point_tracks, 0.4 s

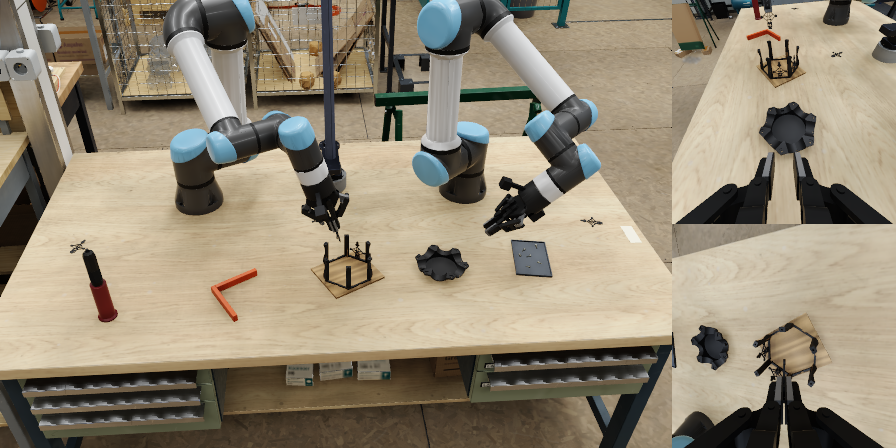R -8 -4 1601, 30 74 60, -95 26 16, 2. L 409 3 1648, -71 57 42, 3 -57 82, 20. Camera 1168, -1 -79 -61
0: (316.8, 184.7, 1.529)
1: (336.0, 220.5, 1.599)
2: (327.9, 222.7, 1.603)
10: (531.4, 197.2, 1.598)
11: (491.4, 219.9, 1.665)
12: (494.1, 228.8, 1.632)

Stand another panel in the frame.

0: (314.1, 201.2, 1.578)
1: (321.1, 238.0, 1.653)
2: (313.5, 238.4, 1.653)
10: (555.2, 190.1, 1.636)
11: (518.6, 214.7, 1.711)
12: (520.9, 223.1, 1.678)
